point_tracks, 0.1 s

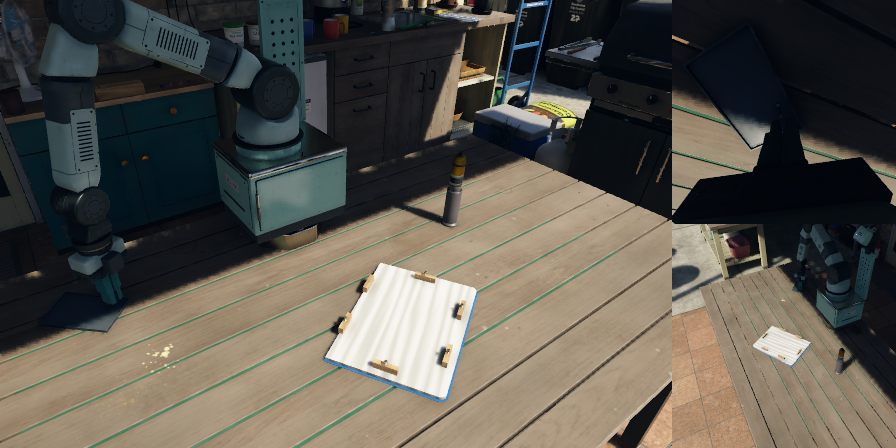R -465 147 982, 0 84 55, 40 -50 77, 6. Camera 697, 1 -84 -55
0: (94.8, 247.3, 0.916)
1: (105.9, 298.0, 0.972)
2: (115.6, 290.2, 0.992)

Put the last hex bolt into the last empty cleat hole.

0: (94.5, 249.0, 0.917)
1: (105.2, 299.8, 0.972)
2: (115.6, 291.4, 0.994)
